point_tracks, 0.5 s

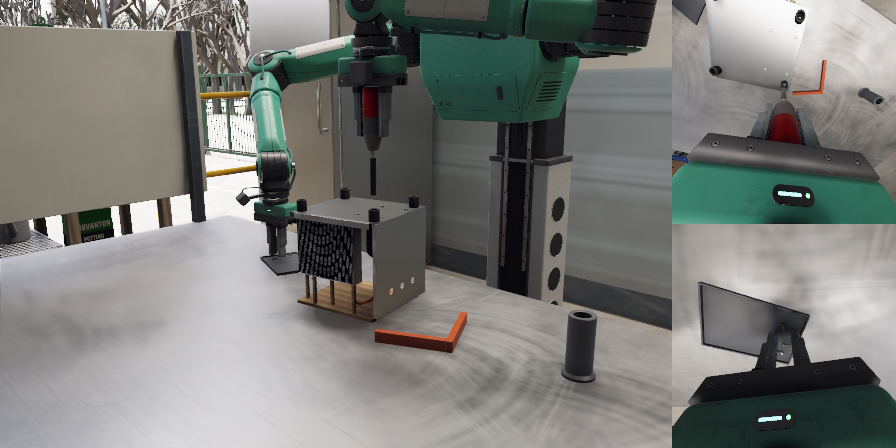R -145 66 1492, 2 97 24, -76 -14 63, 20. L 63 -163 1040, 3 97 24, 82 11 -57, 34. Camera 438, -3 -97 -24
0: (274.3, 202.0, 1.464)
1: (282.0, 250.9, 1.479)
2: (270.6, 248.2, 1.505)
10: (370.9, 56.3, 1.012)
11: (385.4, 128.9, 1.025)
12: (358.6, 128.1, 1.056)

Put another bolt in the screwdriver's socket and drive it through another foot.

0: (273.5, 202.4, 1.464)
1: (280.8, 251.1, 1.482)
2: (271.1, 249.0, 1.502)
10: (370.8, 55.9, 1.012)
11: (382.9, 128.4, 1.028)
12: (361.1, 127.8, 1.052)
